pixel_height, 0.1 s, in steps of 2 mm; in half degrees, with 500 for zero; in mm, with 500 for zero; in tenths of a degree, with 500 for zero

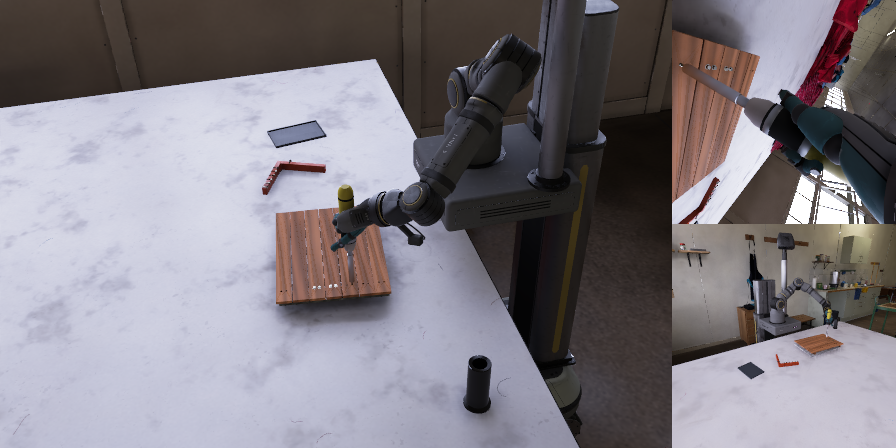R -44 867 1197, -29 44 85, -93 9 -36, 0, tips 57 80 65, 18 26 65, 4 24 52. Base. Camera 1802, -4 59 80, 100 6 0

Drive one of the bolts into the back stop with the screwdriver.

R341217468500500500500t497501501i500500493m500503497
